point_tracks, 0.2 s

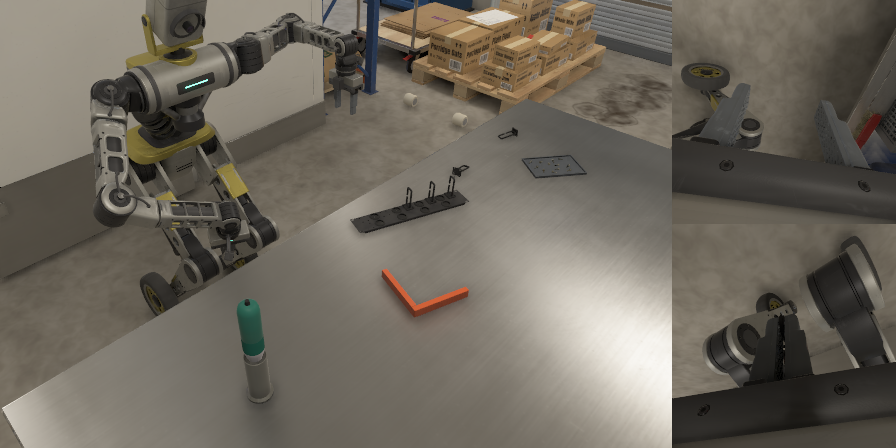R -320 77 1649, -15 48 86, -93 22 -29, 4. L 31 -390 1832, 0 79 62, 70 44 -56, 60. Base. Camera 1590, 0 -78 -62
0: (227.6, 229.8, 1.545)
1: (232.3, 247.6, 1.652)
2: (224.4, 249.5, 1.645)
10: (344.9, 71.6, 1.758)
11: (353.0, 110.0, 1.809)
12: (335.9, 102.3, 1.854)
base: (0.000, 0.000, 0.000)

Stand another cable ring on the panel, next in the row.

0: (227.0, 227.0, 1.539)
1: (231.2, 245.3, 1.646)
2: (224.6, 246.9, 1.640)
10: (344.9, 68.8, 1.752)
11: (353.1, 107.4, 1.803)
12: (335.9, 99.7, 1.848)
